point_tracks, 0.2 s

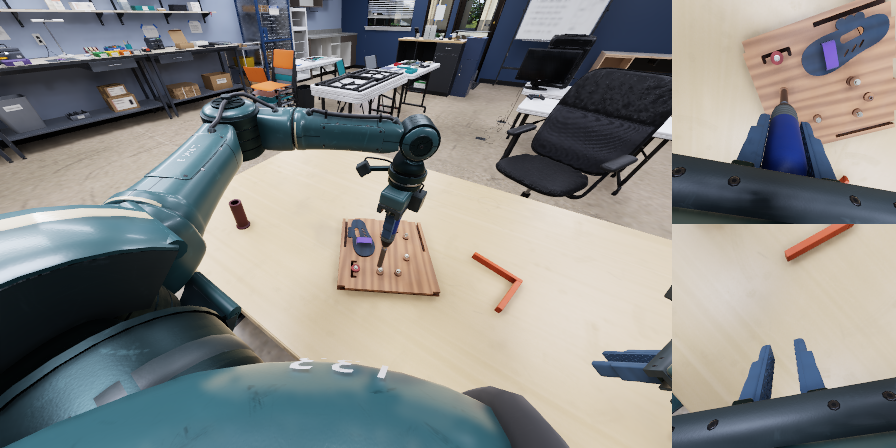R 446 226 363, -15 47 87, 90 -29 31, 24. L 126 10 514, -5 73 68, 57 -54 62, 32. Base. Head 35 43. Camera 549, 0 -73 -68
0: (736.1, 369.6, 0.259)
1: (603.0, 369.3, 0.356)
2: (617.1, 356.2, 0.370)
10: (403.0, 182.4, 0.433)
11: (394.4, 221.1, 0.531)
12: (385.0, 233.6, 0.498)
base: (0.000, 0.000, 0.000)
head: (0.612, 0.750)

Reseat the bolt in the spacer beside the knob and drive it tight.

0: (736.2, 369.8, 0.259)
1: (603.0, 369.5, 0.356)
2: (617.0, 356.4, 0.369)
10: (413.0, 180.9, 0.433)
11: (396.0, 223.4, 0.520)
12: (392.5, 227.9, 0.507)
head: (0.610, 0.750)
